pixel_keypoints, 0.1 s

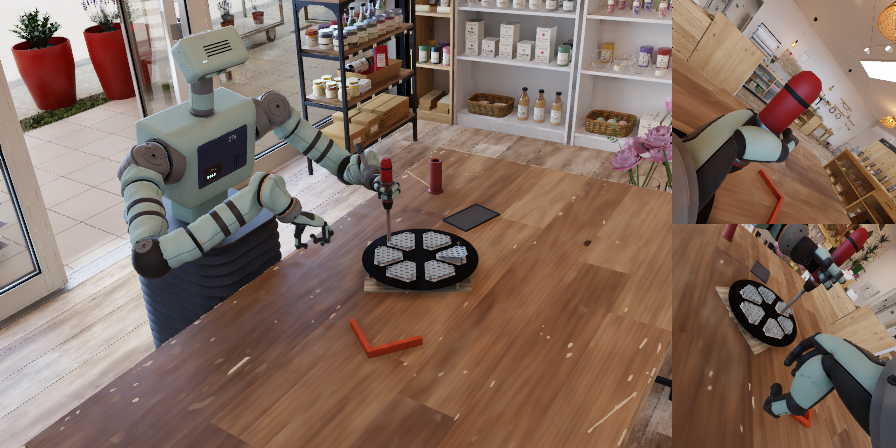R -51 57 1648, 7 87 48, 97 -17 17, 18, tips 14 18 91, 14 60 92, 5 36 62. L 103 -62 1650, -37 48 -80, -93 -19 32, 0, tips 30 -53 87, 17 -30 59, 4 -30 58. Base. Camera 1007, -7 -87 -48

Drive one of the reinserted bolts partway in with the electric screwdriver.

R473468500468536500486531500t500500500i500500500m500500500 L563444495548477493556479494t499498499i501490488m500490488 B500500500
